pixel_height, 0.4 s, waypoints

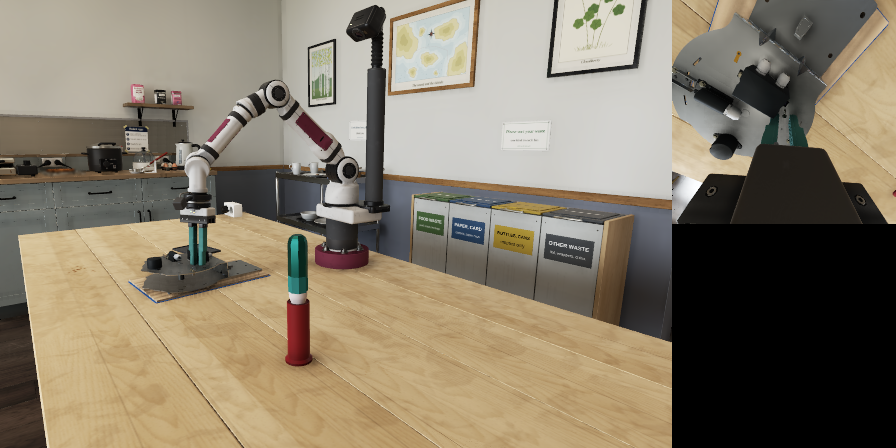R -358 306 1071, -3 100 -9, 95 0 -31, 14. Camera 377, 0 19 98, 100 -1 0

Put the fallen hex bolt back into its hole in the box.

R197259070500500500498
